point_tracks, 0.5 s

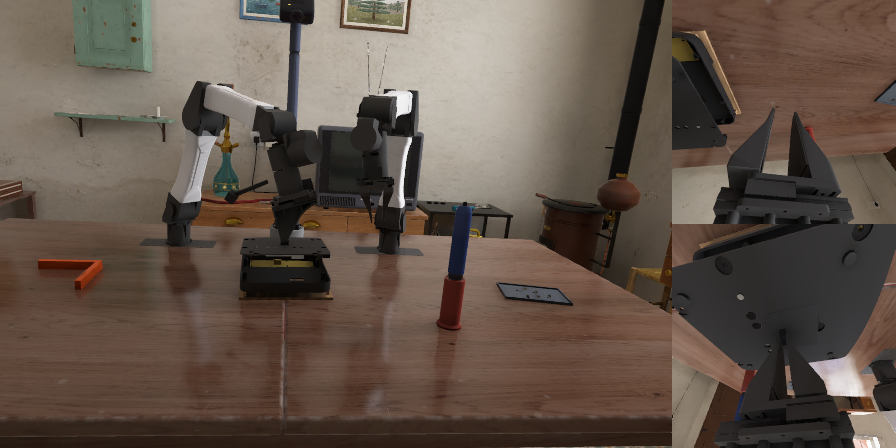R -118 29 1042, 24 96 16, -14 -13 98, 7. L 97 -14 1104, 5 100 3, 100 -4 -8, 24. Camera 386, 7 -97 -23
0: (267.7, 183.9, 1.022)
1: (282.3, 237.1, 1.028)
2: (281.9, 235.2, 1.055)
10: (374.1, 166.1, 1.101)
11: (385.7, 216.6, 1.102)
12: (366.9, 217.4, 1.106)

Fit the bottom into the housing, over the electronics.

0: (268.3, 187.9, 1.026)
1: (282.5, 240.7, 1.037)
2: (282.3, 239.1, 1.056)
10: (374.2, 166.1, 1.101)
11: (385.8, 216.6, 1.102)
12: (367.0, 217.4, 1.106)
